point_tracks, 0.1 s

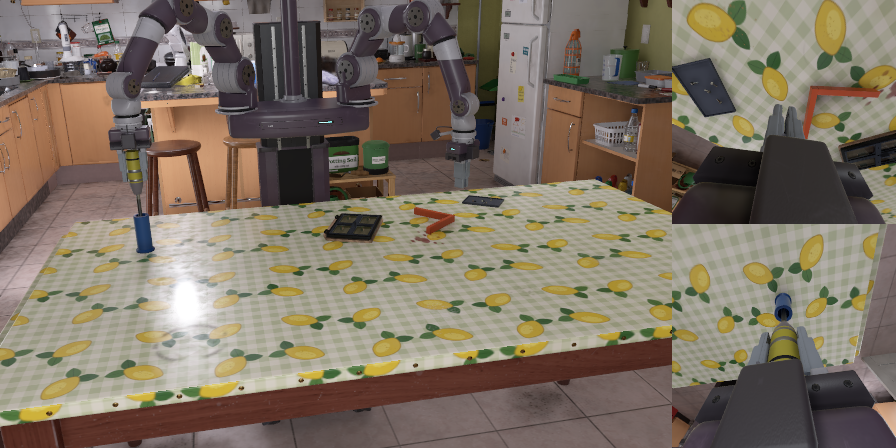R -508 -122 1612, 3 95 33, -98 8 -17, 37. L 362 -119 1840, 2 94 33, -74 23 -62, 7. Base. Camera 602, -3 -94 -33
0: (128.1, 127.7, 1.572)
1: (145.9, 174.0, 1.616)
2: (122.6, 175.6, 1.607)
10: (462.1, 140.9, 1.800)
11: (457.4, 182.8, 1.831)
12: (463.3, 181.0, 1.848)
base: (0.000, 0.000, 0.000)

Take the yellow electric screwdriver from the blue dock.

0: (131.1, 111.6, 1.558)
1: (148.2, 158.6, 1.601)
2: (128.9, 160.2, 1.594)
10: (469.4, 141.1, 1.829)
11: (463.8, 182.2, 1.862)
12: (471.6, 180.8, 1.874)
